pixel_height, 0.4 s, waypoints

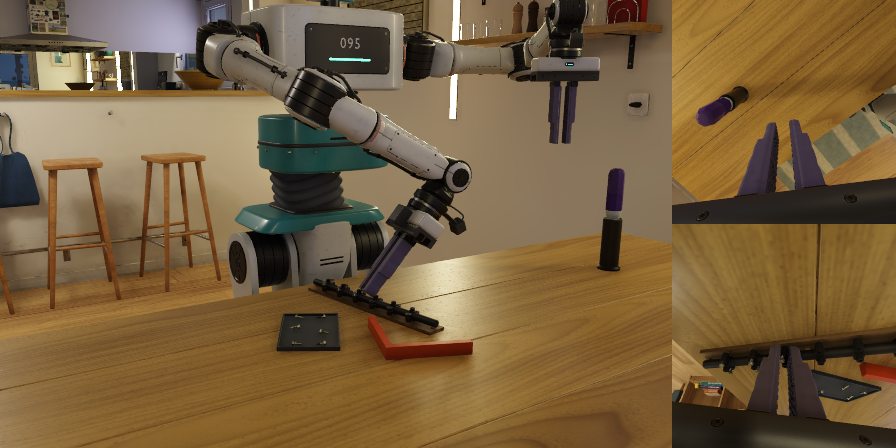R 62 349 1104, -58 79 -20, 30 -2 -95, 10. L 479 92 1345, 0 100 0, -100 0 -2, 15. Base. Camera 379, 0 20 98, 100 0 0

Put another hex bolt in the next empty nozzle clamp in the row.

R370280042500501500500 L559137286 B500500500
